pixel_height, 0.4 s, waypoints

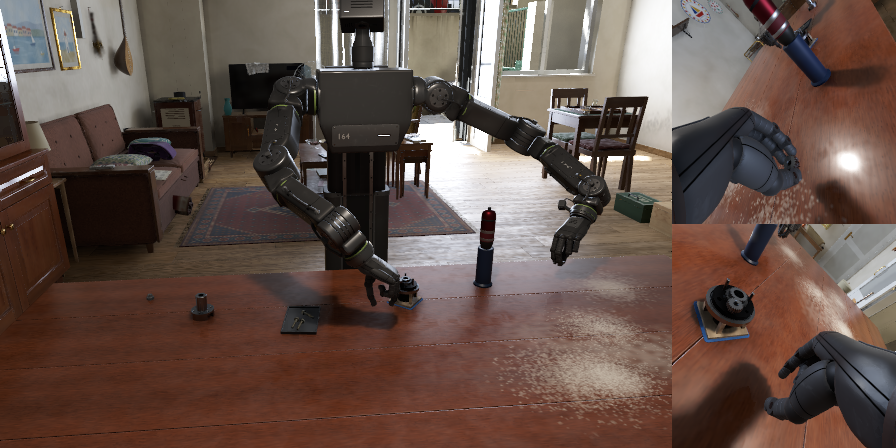R 95 527 983, -1 100 0, 100 1 -2, 15, tips 12 20 104, 13 59 105, 5 37 62, -8 34 55, -18 33 50. L 574 527 1195, -9 99 -14, 77 16 62, 12, tips 13 -26 104, 20 -51 105, 5 -51 106, -8 -35 49, -18 -35 44. Base. Camera 582, 0 33 94, 100 1 0

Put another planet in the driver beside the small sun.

R384296067500528499501t500500500i500500500m500500500r500499499l500501499 L543236126455474535488t501494498i499503499m500503499r500501501l500501501 B500500500
